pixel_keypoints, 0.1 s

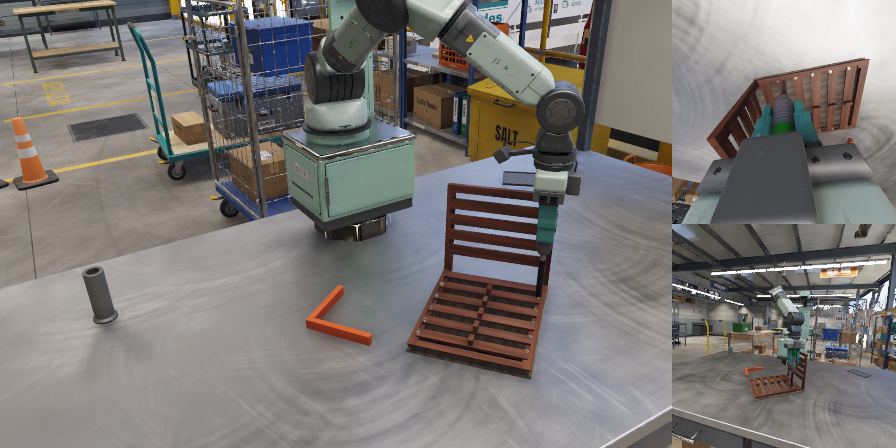R 374 12 1019, 7 90 44, -40 43 -81, 30. Camera 656, -6 -89 -44

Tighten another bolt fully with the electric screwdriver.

R714413501708504489708511513
